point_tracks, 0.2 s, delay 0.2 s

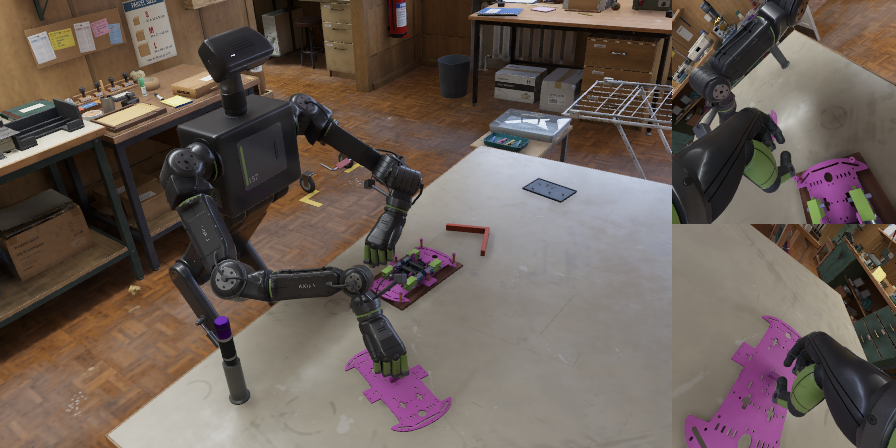R 125 329 1303, 8 85 52, 48 42 -77, 8, tips 17 31 107, 18 63 107, 6 43 74, -10 40 66, -22 39 60. L 112 102 1488, 9 85 52, 63 -45 63, 5, tips 18 -33 107, 18 -61 108, 6 -44 74, -10 -40 66, -21 -39 59. Base. Camera 1759, -9 -85 -52
0: (389.2, 329.9, 1.240)
1: (387.8, 366.7, 1.313)
2: (394.7, 374.5, 1.292)
3: (0.017, 0.031, 0.107)
4: (0.018, 0.063, 0.107)
5: (0.006, 0.043, 0.074)
6: (-0.010, 0.040, 0.066)
7: (-0.022, 0.039, 0.060)
10: (376.6, 223.0, 1.426)
11: (381.8, 260.7, 1.496)
12: (376.2, 265.4, 1.480)
13: (0.018, -0.033, 0.107)
14: (0.018, -0.061, 0.108)
15: (0.006, -0.044, 0.074)
16: (-0.010, -0.040, 0.066)
17: (-0.021, -0.039, 0.059)
base: (0.000, 0.000, 0.000)

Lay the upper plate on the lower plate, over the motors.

0: (389.7, 335.3, 1.248)
1: (388.4, 371.6, 1.321)
2: (395.3, 379.4, 1.300)
3: (0.017, 0.030, 0.107)
4: (0.018, 0.063, 0.108)
7: (-0.021, 0.039, 0.059)
10: (376.6, 223.1, 1.426)
11: (381.8, 260.8, 1.495)
12: (376.2, 265.5, 1.480)
14: (0.019, -0.061, 0.108)
15: (0.006, -0.044, 0.073)
